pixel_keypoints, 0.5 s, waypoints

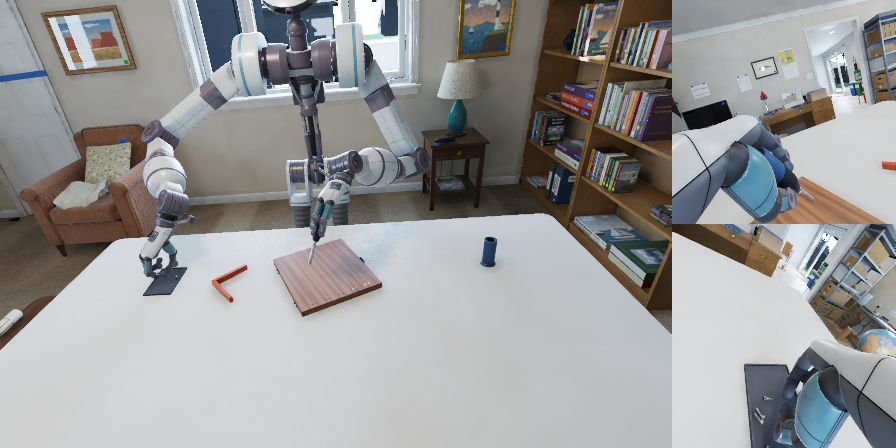R -599 175 1297, 9 87 49, -62 44 -65, 0, tips 24 43 133, 27 72 136, 9 55 93. L -52 18 1164, -26 96 13, 9 -11 99, 21, tips 22 -36 153, 34 -79 154, 9 -76 154. Base. Camera 760, -9 -87 -49

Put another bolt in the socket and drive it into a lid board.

R320531503333574497328579495t500500500m500500500 L493452500484506494482507506t506468488i496521492m500509497 B500500500
